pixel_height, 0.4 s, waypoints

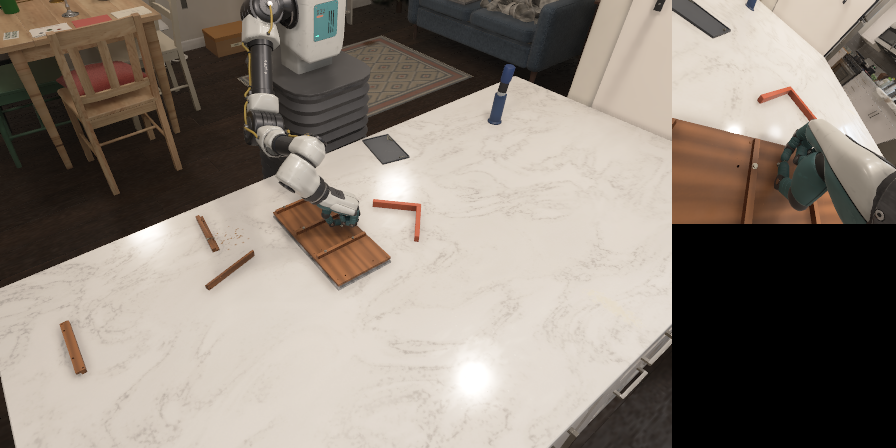R 11 807 889, 5 100 0, 98 -5 21, 0, tips 17 37 106, 19 52 108, 6 43 71, -10 41 62, -21 39 57. Base. Camera 832, -1 67 74, 100 1 0

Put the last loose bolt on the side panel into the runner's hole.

R342224025481500496500t500501499i500499499m500500501r500500500l500500500 B500500500
